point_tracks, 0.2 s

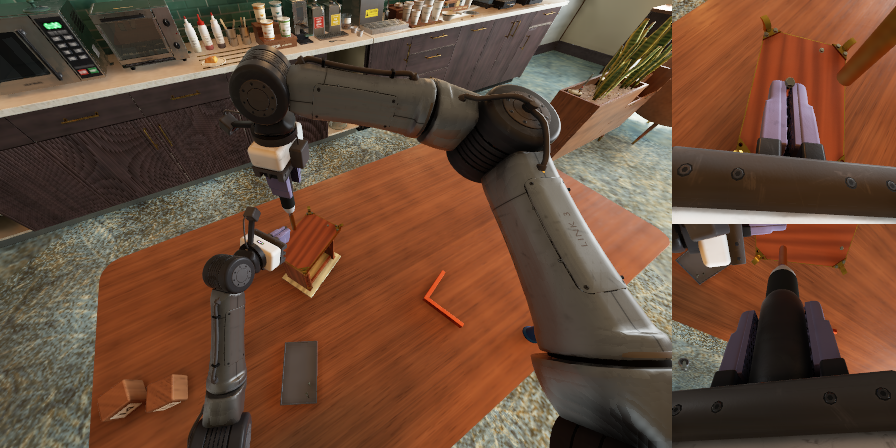R -96 -80 438, -1 59 81, 28 -77 57, 34. L -138 30 595, 44 -40 80, 87 39 -29, 3. Base. Head -27 54. Camera 762, 0 -59 -81
0: (272.1, 123.2, 0.341)
1: (279.5, 191.6, 0.422)
2: (290.8, 172.8, 0.453)
10: (248.2, 258.3, 0.499)
11: (286.0, 236.1, 0.592)
12: (279.1, 232.6, 0.598)
base: (0.000, 0.000, 0.000)
head: (-0.471, 0.942)

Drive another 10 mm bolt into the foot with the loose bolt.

0: (260.3, 117.9, 0.346)
1: (273.7, 180.4, 0.437)
2: (278.1, 173.6, 0.449)
10: (247.9, 258.1, 0.499)
11: (286.3, 236.2, 0.591)
12: (278.5, 232.3, 0.599)
head: (-0.473, 0.941)
